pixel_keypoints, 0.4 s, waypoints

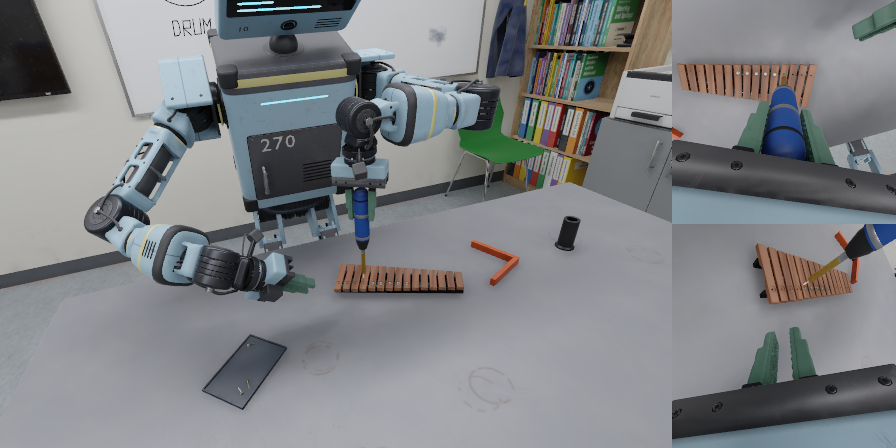R -66 135 778, 73 27 62, 65 -56 -51, 15. L 56 -22 777, 7 87 49, -96 -8 27, 34. Base. Camera 585, -7 -87 -49

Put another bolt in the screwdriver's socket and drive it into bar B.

R413569470447616463459592492 L523409503516485500533487505 B500500500
